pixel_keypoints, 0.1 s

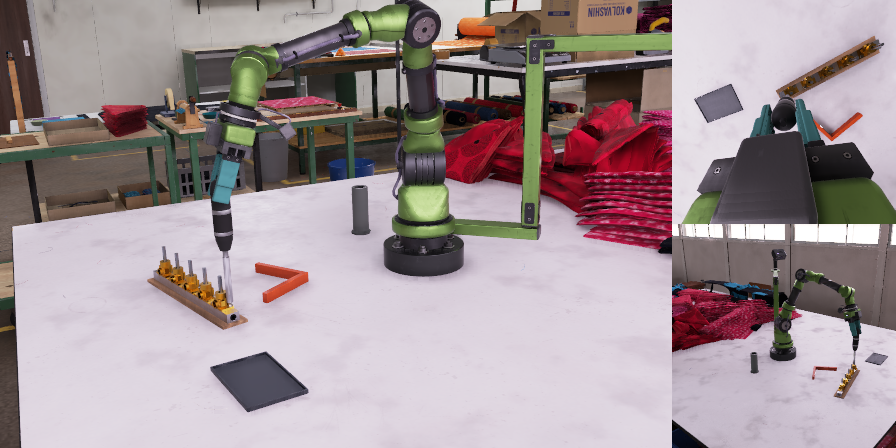R -200 -53 1271, -27 95 17, -33 -26 91, 33. Camera 540, -4 -96 -29

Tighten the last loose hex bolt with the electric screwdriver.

R400349499384451511383448488
